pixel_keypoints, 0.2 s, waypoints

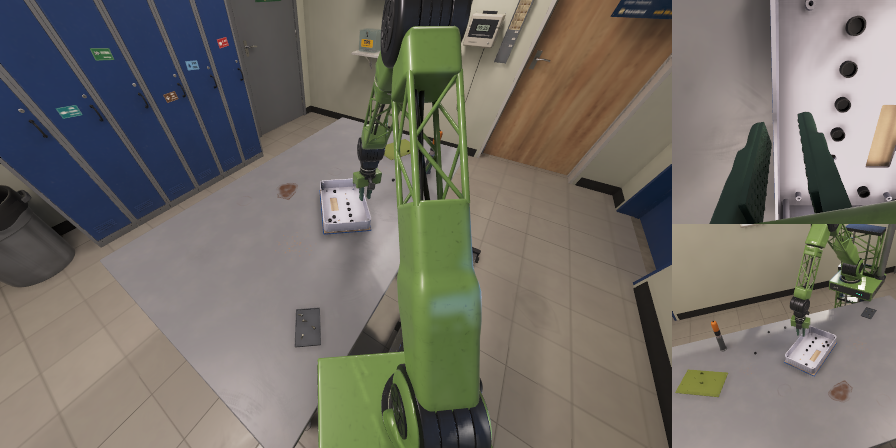R 129 -112 1037, 0 70 71, -93 26 -25, 25. Base. Head -4 46. Camera 745, 0 -69 -72

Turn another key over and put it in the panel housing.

R542426510543458508533460512 B500500500
